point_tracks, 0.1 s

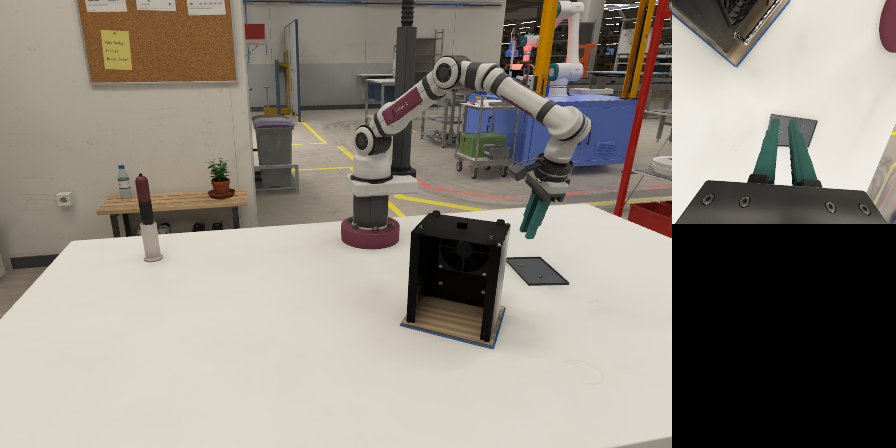R 418 13 997, -7 81 58, -18 -59 79, 13. Camera 497, -1 -94 -34
0: (545.7, 181.7, 0.926)
1: (530.9, 233.7, 0.983)
2: (523.1, 224.7, 1.010)

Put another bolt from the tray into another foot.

0: (548.7, 185.5, 0.950)
1: (536.3, 238.6, 0.996)
2: (525.3, 231.0, 1.022)
